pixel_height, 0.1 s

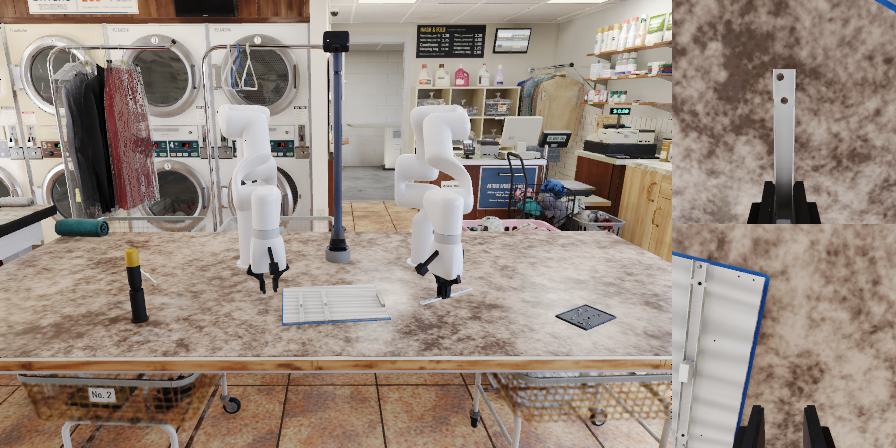R -202 539 1258, 1 100 -1, -94 0 -33, 26. L 317 547 1234, 0 100 0, -53 0 85, 11. Camera 627, 0 27 96, 100 0 0

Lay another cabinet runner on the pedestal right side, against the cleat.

R251282088501496500500 L434287081500526500489
